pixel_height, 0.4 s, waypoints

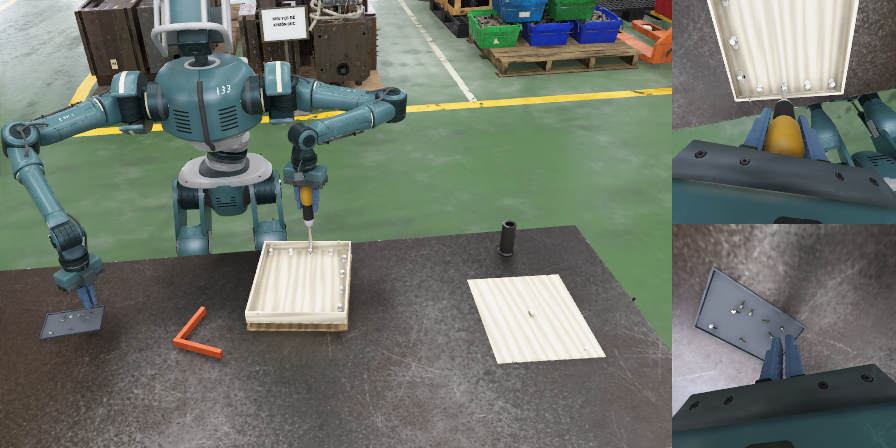R -686 989 1179, 0 100 0, 53 0 85, 6. L -114 852 1395, 0 100 0, -94 0 35, 36. Base. Camera 1035, -2 55 84, 100 4 0

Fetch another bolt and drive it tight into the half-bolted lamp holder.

R089301046500500500502 L308204184500500500464 B500500500
